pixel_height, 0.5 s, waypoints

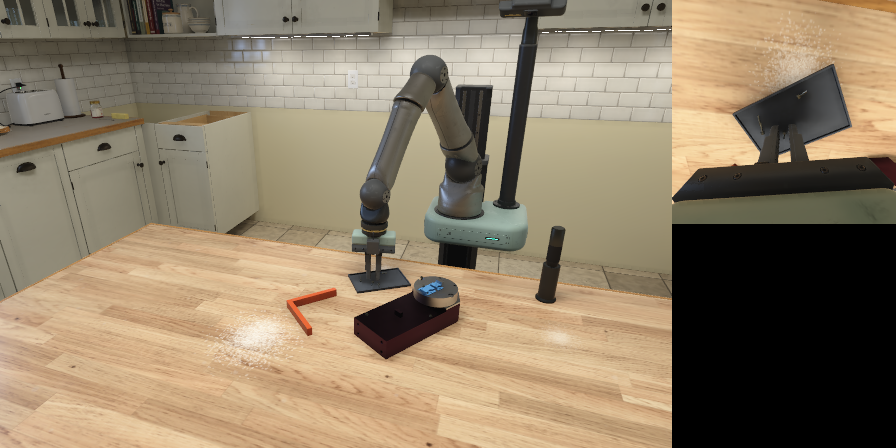R 90 584 1047, -1 100 -7, 99 0 -14, 13. Base. Camera 608, -1 38 92, 100 2 0

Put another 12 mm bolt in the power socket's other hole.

R372277017 B500500500
